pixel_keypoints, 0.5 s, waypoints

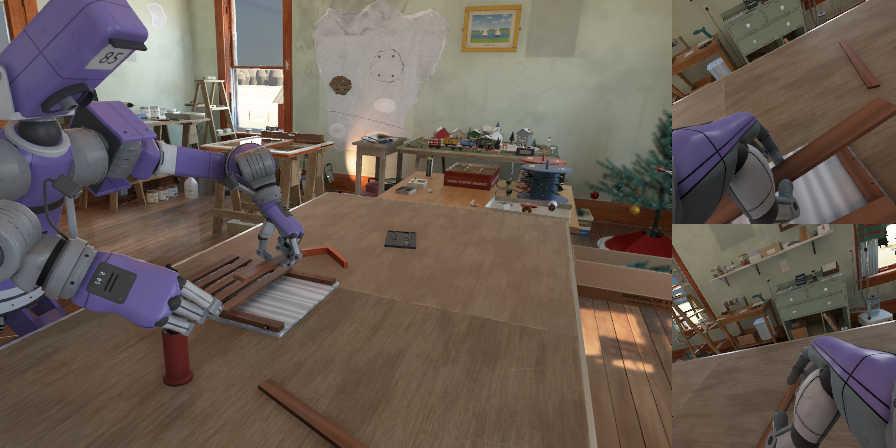R -170 99 580, 38 40 83, 86 18 -47, 23, tips 16 20 107, 17 73 108, 7 44 74, -10 40 66. L -130 89 1003, -22 96 20, -90 -27 33, 11, tips 17 -28 107, 17 -64 108, 6 -45 63, -10 -43 55. Base. Camera 1237, 2 -96 -29

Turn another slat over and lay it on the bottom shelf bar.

Rt500500500i500501500m500500500r500500500 L446504538437575552444579556t500496498i501507497m500500500r500501500 B500500500
